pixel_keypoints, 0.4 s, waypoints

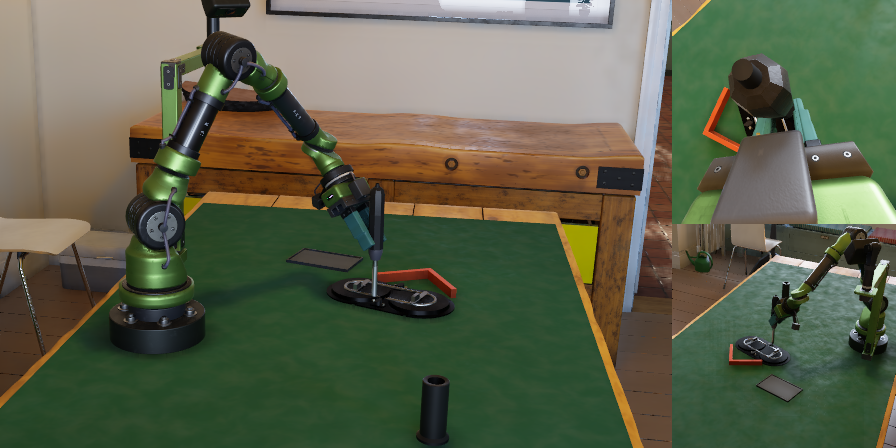R 71 31 1838, 48 86 -16, -63 21 -75, 28. Camera 1449, 3 -96 -29

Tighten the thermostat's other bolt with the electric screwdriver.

R506448502538525496533528508
